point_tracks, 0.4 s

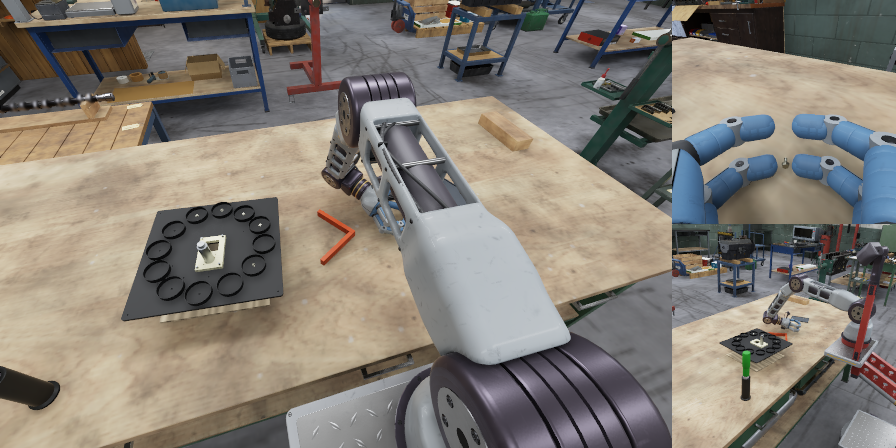R 199 1 788, 77 61 -20, -61 59 -53, 12, tips 19 -14 130, 18 14 130, -18 14 131, -18 -14 131. Base. Head -16 48. Camera 614, 0 -67 -74
0: (372.7, 197.5, 0.812)
1: (409.9, 219.9, 0.797)
2: (404.4, 226.8, 0.780)
3: (0.019, -0.014, 0.130)
4: (0.018, 0.014, 0.130)
5: (-0.018, 0.014, 0.131)
6: (-0.018, -0.014, 0.131)
base: (0.000, 0.000, 0.000)
head: (-0.277, 0.838)

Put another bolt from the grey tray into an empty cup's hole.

0: (373.0, 198.2, 0.813)
1: (409.8, 221.1, 0.799)
2: (404.2, 228.0, 0.782)
